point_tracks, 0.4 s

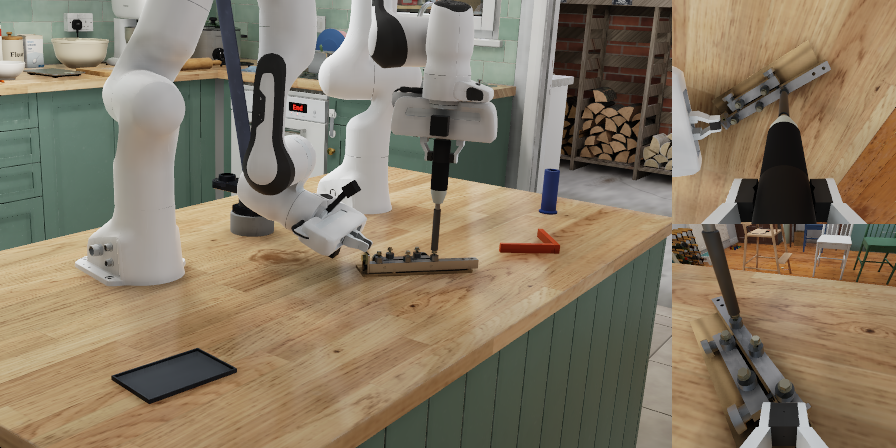R 55 41 1647, 86 44 -24, -37 24 -90, 0. L 203 -133 1608, -4 96 27, 95 12 -28, 33. Camera 1295, 3 -96 -27
0: (311.0, 216.7, 1.676)
1: (364.8, 242.2, 1.656)
2: (361.3, 244.9, 1.638)
10: (445.1, 91.6, 1.576)
11: (454.1, 155.5, 1.601)
12: (426.8, 152.9, 1.616)

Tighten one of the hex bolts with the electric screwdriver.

0: (310.7, 217.7, 1.676)
1: (364.3, 243.6, 1.657)
2: (360.9, 246.3, 1.639)
10: (446.0, 92.1, 1.579)
11: (446.5, 155.1, 1.608)
12: (436.1, 154.1, 1.614)
